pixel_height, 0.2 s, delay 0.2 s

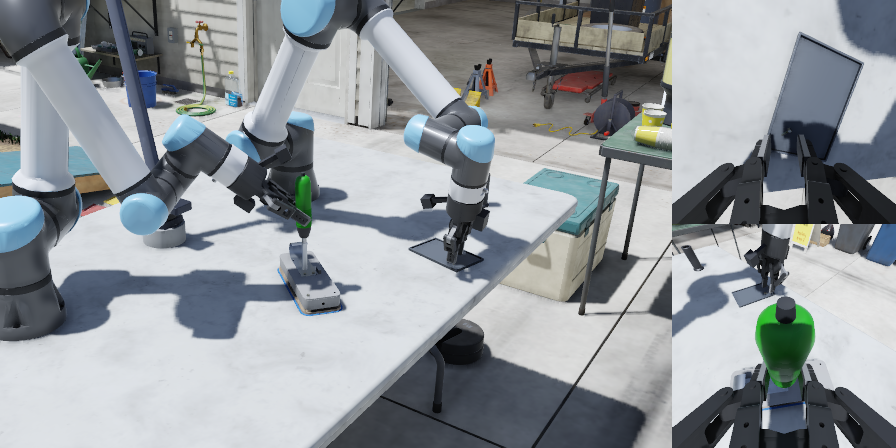R -63 584 1404, 78 61 13, 17 -1 -98, 31. L 283 712 1520, -3 97 24, 51 -19 84, 30. Camera 758, 1 40 92, 100 -2 0

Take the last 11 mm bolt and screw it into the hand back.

R296211175500500500490 L455249046503533509500
